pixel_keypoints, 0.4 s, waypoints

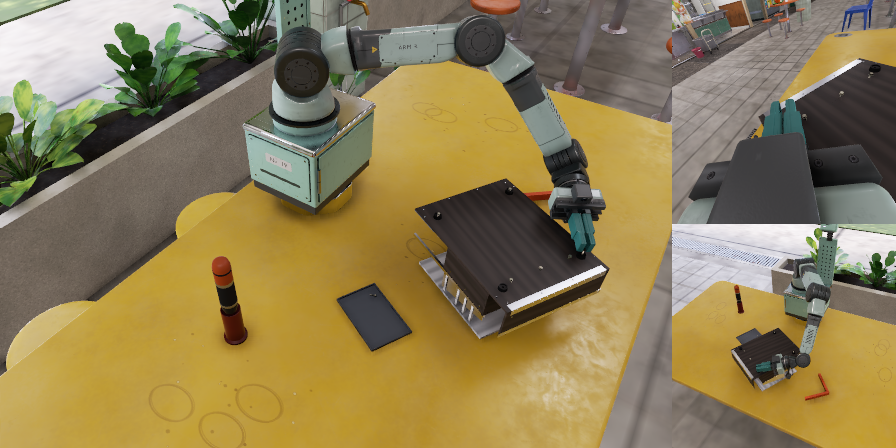R 487 37 1049, -8 80 -59, -100 -5 7, 6. Camera 911, 0 -73 -68

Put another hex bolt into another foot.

R735457502751528502740528501
